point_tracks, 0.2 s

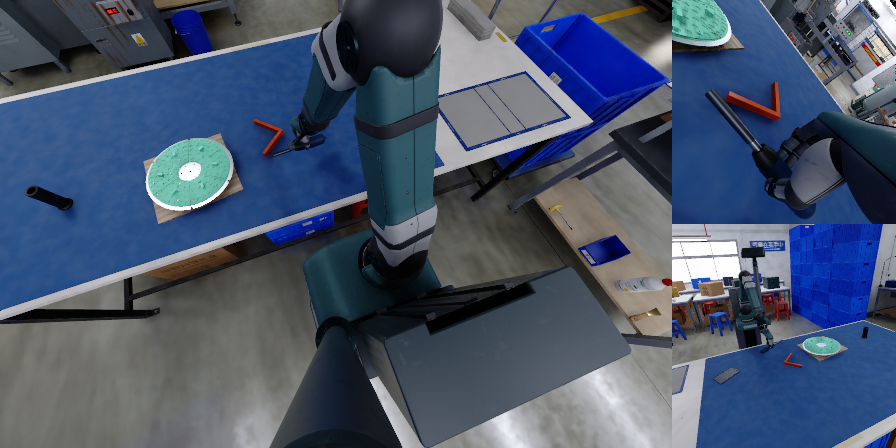R -111 -281 783, 6 33 94, -53 -79 31, 24, tips 15 29 123, 21 68 125, 4 68 124. Base. Camera 716, 0 -36 -93
0: (295.8, 115.6, 0.670)
1: (306.5, 146.8, 0.777)
2: (300.4, 138.4, 0.790)
3: (0.015, 0.029, 0.123)
4: (0.021, 0.068, 0.125)
5: (0.004, 0.068, 0.124)
base: (0.000, 0.000, 0.000)

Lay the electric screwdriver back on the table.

0: (297.6, 119.7, 0.686)
1: (306.8, 148.3, 0.794)
2: (302.8, 142.7, 0.803)
3: (0.018, 0.054, 0.114)
4: (0.020, 0.052, 0.120)
5: (0.005, 0.059, 0.121)
